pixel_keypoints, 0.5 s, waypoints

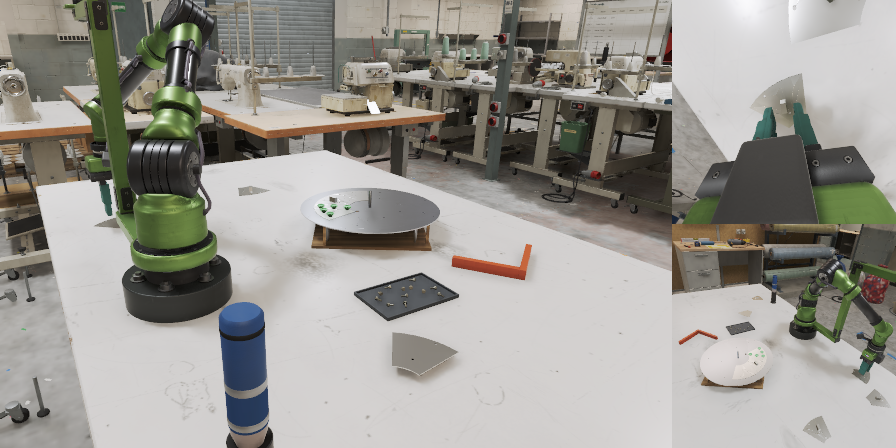R -501 -37 1122, -1 94 35, 82 -19 53, 28. Camera 401, 1 -94 -35

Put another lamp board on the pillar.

R275411507272490506294484506
